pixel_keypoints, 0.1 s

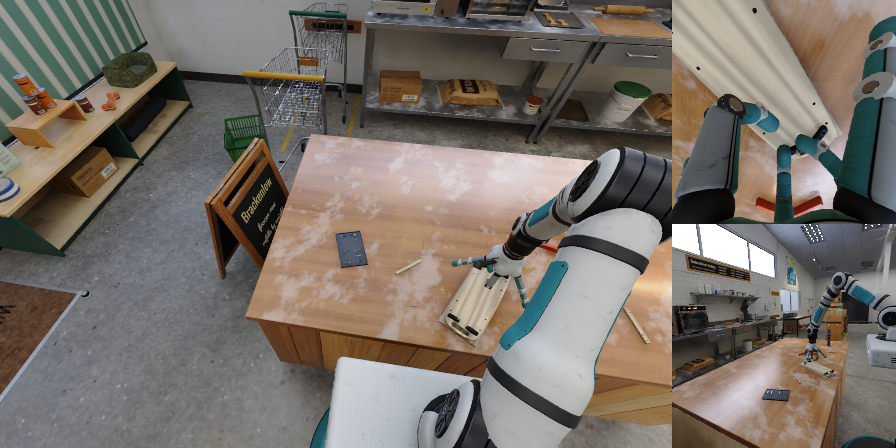R 495 171 937, 1 62 78, 64 -61 48, 28, tips 0 -22 132, 113 -37 129, 13 18 133, -13 18 132, -112 -37 129. Base. Camera 900, 0 -62 -78

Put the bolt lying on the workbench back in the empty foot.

R661552496644591494644572500t500500500i500500500m500500500r500500500l500501500 B500500500
